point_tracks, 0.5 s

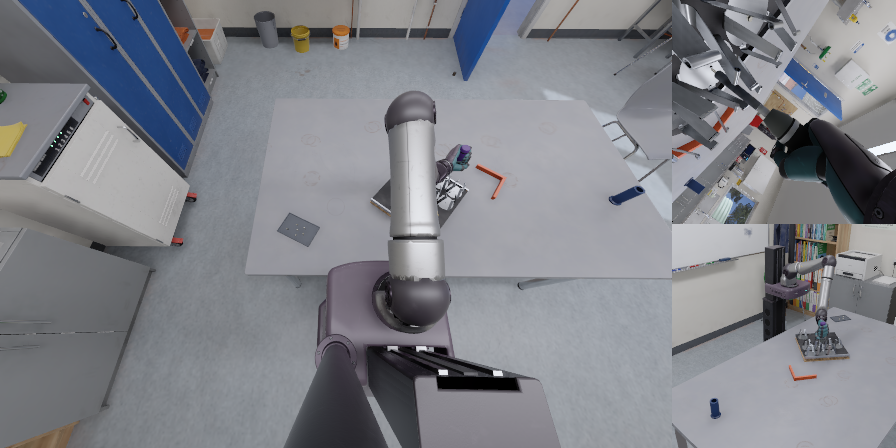R 519 -235 845, 100 6 4, 3 -86 52, 0, tips 35 64 103, 20 37 69, 5 35 69, -9 31 65, -22 30 63. Base. Camera 846, 0 -41 -91
0: (441.6, 158.4, 0.840)
1: (473.5, 162.5, 0.840)
2: (472.0, 158.7, 0.850)
3: (0.035, 0.064, 0.103)
4: (0.020, 0.037, 0.069)
5: (0.005, 0.035, 0.069)
6: (-0.009, 0.031, 0.065)
7: (-0.022, 0.030, 0.063)
base: (0.000, 0.000, 0.000)

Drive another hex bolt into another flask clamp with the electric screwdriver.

0: (441.2, 158.5, 0.840)
1: (473.0, 162.8, 0.840)
2: (471.4, 159.0, 0.850)
3: (0.034, 0.066, 0.101)
4: (0.021, 0.044, 0.057)
5: (0.005, 0.043, 0.059)
6: (-0.011, 0.041, 0.055)
7: (-0.021, 0.039, 0.049)
